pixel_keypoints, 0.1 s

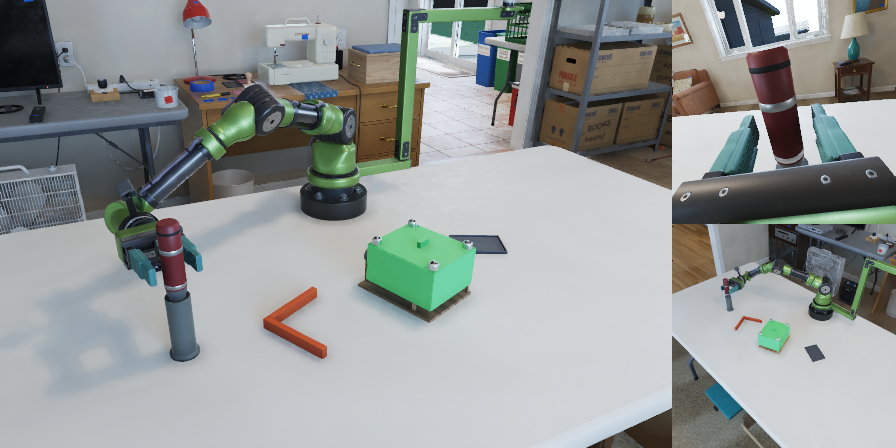R -241 65 819, 60 35 -72, -80 25 -54, 60. Camera 581, 1 -90 -44

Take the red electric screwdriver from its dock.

R311520498352558485326570512
